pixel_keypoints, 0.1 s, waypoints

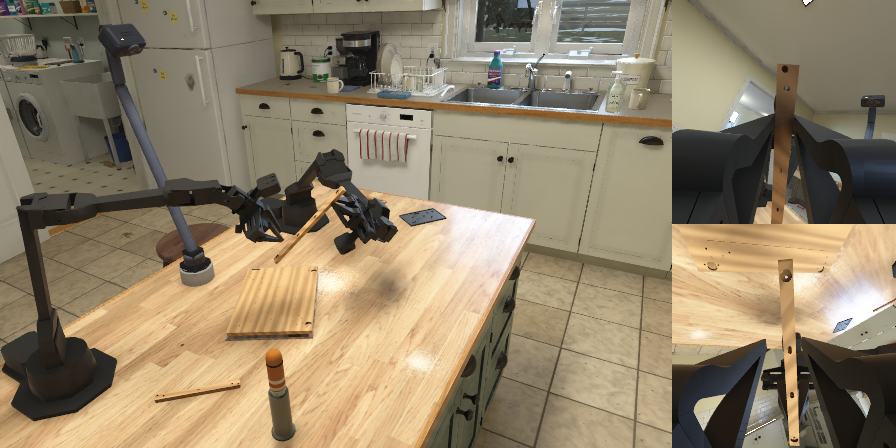R -140 24 1189, 64 47 60, -24 -63 74, 32. L -6 -49 1179, -72 -35 -61, -28 -65 70, 14. Camera 784, -5 -90 -44

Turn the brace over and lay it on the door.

R407479502445524502442504502 L526505499495468499496478502
